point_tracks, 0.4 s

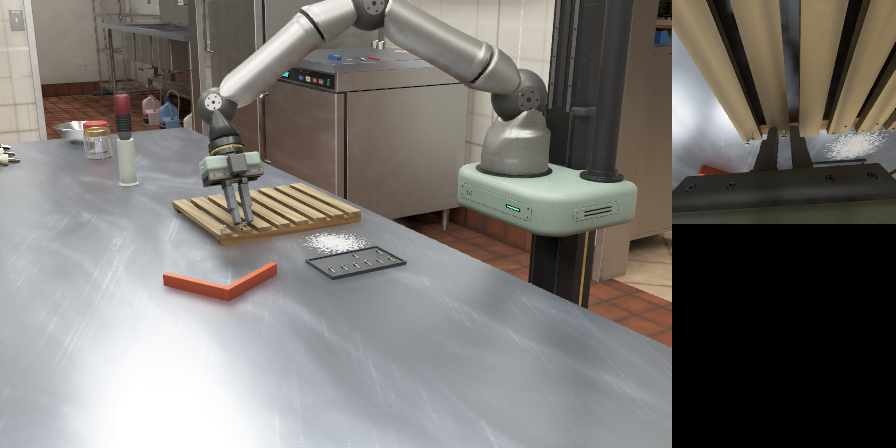R -179 -13 1430, 24 96 -14, 87 -15 48, 14. Base. Camera 455, 0 -95 -30
0: (227.8, 156.6, 1.447)
1: (233.2, 217.4, 1.422)
2: (249.7, 214.9, 1.439)
base: (0.000, 0.000, 0.000)

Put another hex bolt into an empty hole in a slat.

0: (232.6, 144.0, 1.435)
1: (235.2, 205.8, 1.414)
2: (252.3, 203.7, 1.428)
